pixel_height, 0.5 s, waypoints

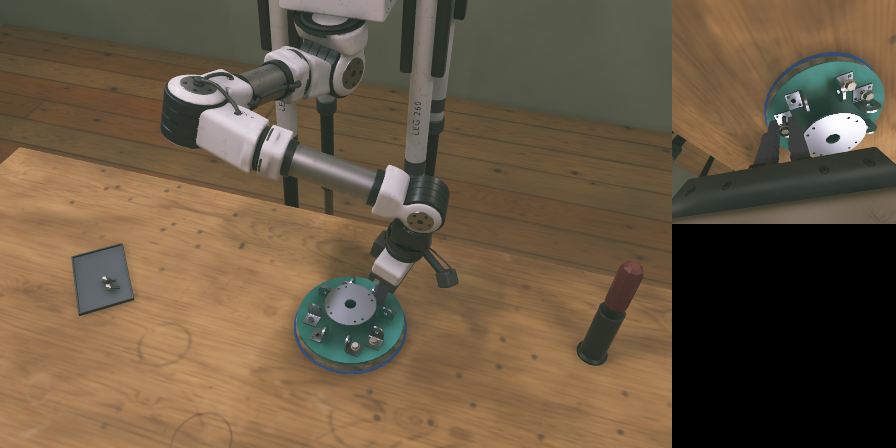R 74 814 674, -20 97 11, -52 -1 -85, 14. Base. Camera 869, -1 70 71, 100 1 0

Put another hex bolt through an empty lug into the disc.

R385290050500500500486 B500500500
